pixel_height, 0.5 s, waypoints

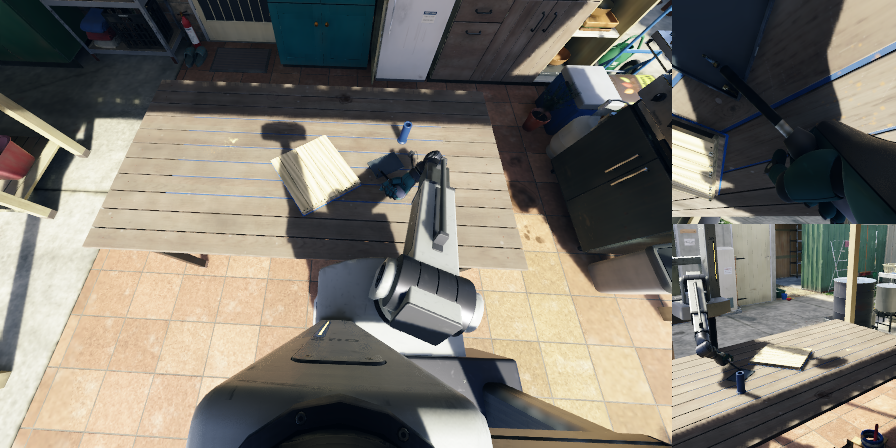R 189 827 473, -96 -3 -28, 3 98 -19, 0, tips 35 65 102, 18 32 74, 5 29 74, -8 26 68, -20 28 68. Base. Camera 884, 0 93 36, 100 0 0

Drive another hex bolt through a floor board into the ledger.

R380189056499501503500t499503499i501500500m500500500r500502487l502501480 B500500500
